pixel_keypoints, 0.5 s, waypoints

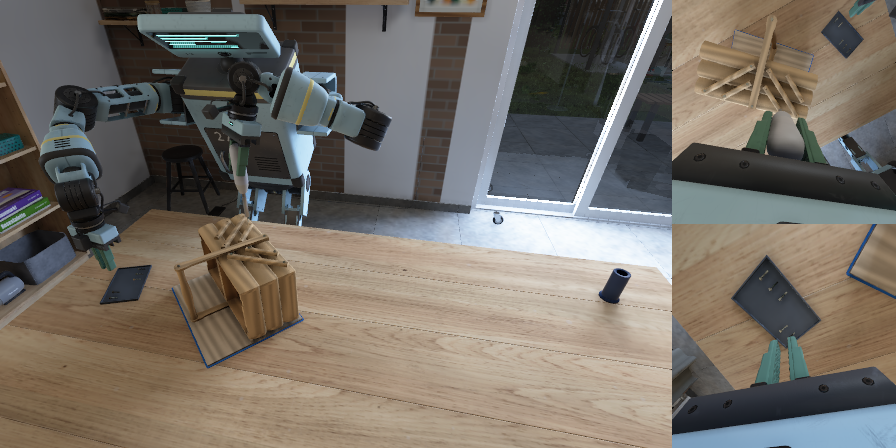R -604 107 960, 0 84 54, 93 19 -30, 13. L -240 -136 883, -20 90 40, -61 -43 67, 33. Base. Camera 1468, 0 -84 -54

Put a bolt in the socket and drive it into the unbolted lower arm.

R256507505266563500278563510 L406340500400412487403417512 B500500500
